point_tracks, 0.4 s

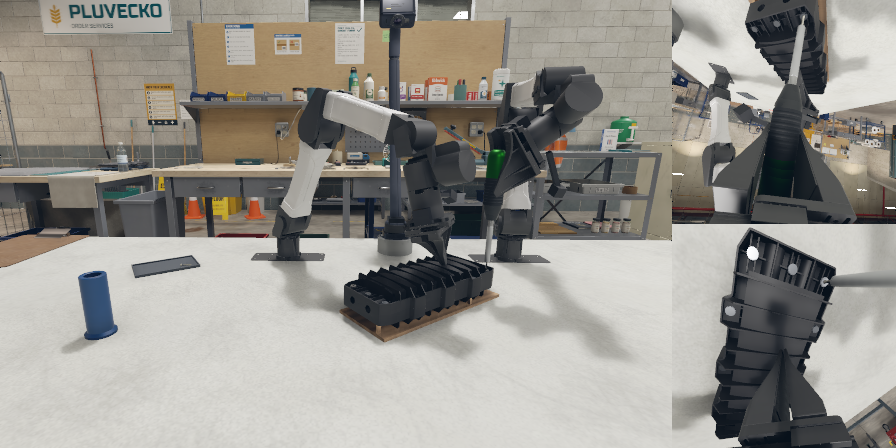R 211 69 715, 21 97 7, 86 -15 -49, 2. L 309 -66 708, -82 57 7, 8 23 -97, 35. Camera 312, 0 -98 -22
0: (430.4, 198.5, 0.706)
1: (436.5, 258.9, 0.720)
2: (447.9, 257.8, 0.709)
10: (546.4, 153.3, 0.700)
11: (501.0, 191.3, 0.681)
12: (486.7, 187.4, 0.735)

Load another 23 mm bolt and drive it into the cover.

0: (430.3, 198.5, 0.706)
1: (436.3, 258.9, 0.720)
2: (447.8, 257.7, 0.709)
10: (546.4, 153.3, 0.700)
11: (499.5, 190.8, 0.686)
12: (487.9, 187.7, 0.730)
